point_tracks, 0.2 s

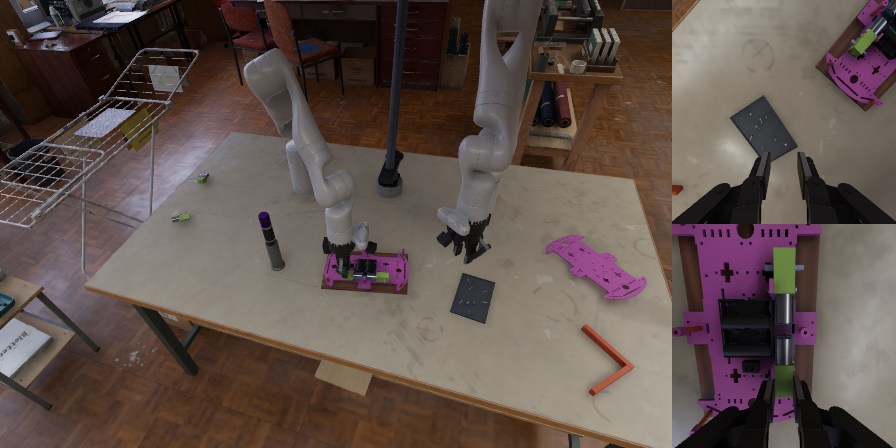R 27 133 1146, 9 71 70, -14 70 -70, 18. L 336 74 1010, 9 72 69, -51 -56 65, 29. Camera 1712, -8 -72 -69
0: (340.8, 240.4, 1.063)
1: (344.9, 262.6, 1.160)
2: (343.4, 272.6, 1.133)
10: (469.7, 218.2, 0.927)
11: (455.8, 245.6, 1.026)
12: (469.5, 257.0, 0.994)

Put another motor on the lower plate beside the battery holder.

0: (341.0, 240.3, 1.063)
1: (345.1, 261.3, 1.163)
2: (343.2, 273.9, 1.129)
